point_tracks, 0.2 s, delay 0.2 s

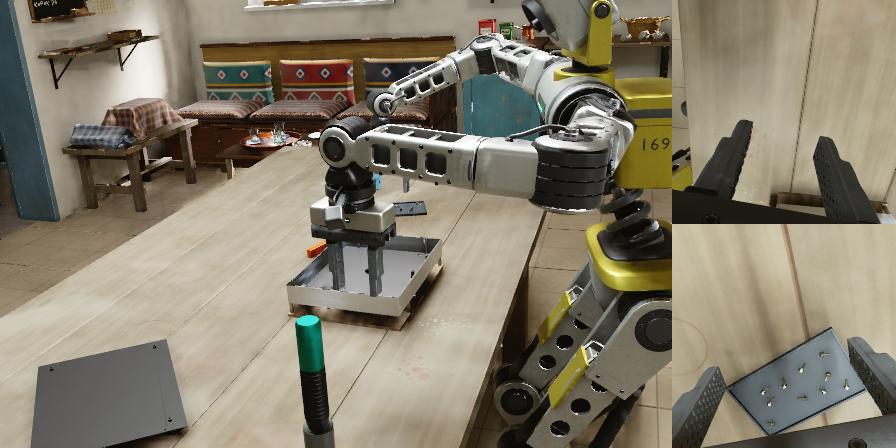R 124 -94 1840, 7 94 34, -93 -6 37, 95. L 30 86 1060, 7 93 35, -87 -11 47, 48. Base. Camera 647, -7 -94 -34
0: (382.4, 138.2, 1.799)
1: (406.9, 186.2, 1.818)
2: (363.1, 184.2, 1.861)
10: (350.6, 203.9, 1.018)
11: (335.3, 279.2, 1.076)
12: (377.6, 286.2, 1.044)
base: (0.000, 0.000, 0.000)

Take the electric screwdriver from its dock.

0: (387.9, 137.8, 1.834)
1: (412.0, 184.9, 1.853)
2: (368.9, 183.0, 1.896)
10: (328.3, 200.4, 0.931)
11: (312.6, 282.2, 0.991)
12: (359.8, 290.8, 0.955)
